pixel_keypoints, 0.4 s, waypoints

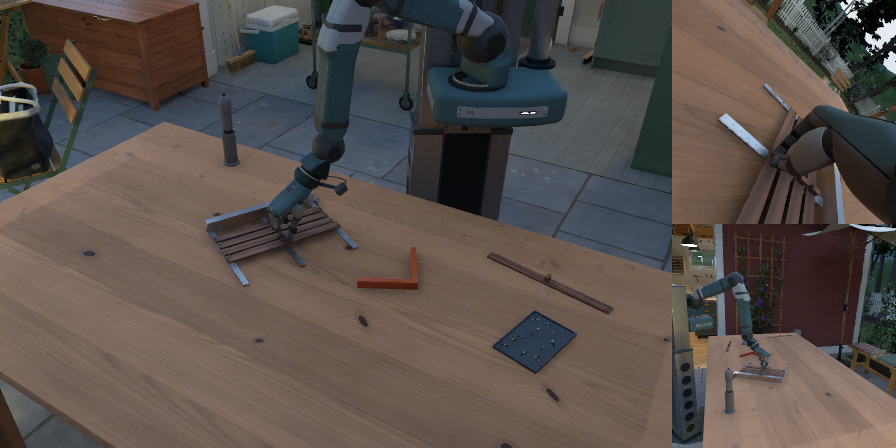R -120 27 1493, -5 81 59, -88 24 -40, 0, tips 15 38 124, 16 56 126, 7 45 63. Base. Camera 880, -1 -83 -55

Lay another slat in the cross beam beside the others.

R449453500452514501444517501t501508497i502492497m500500500 B500500500
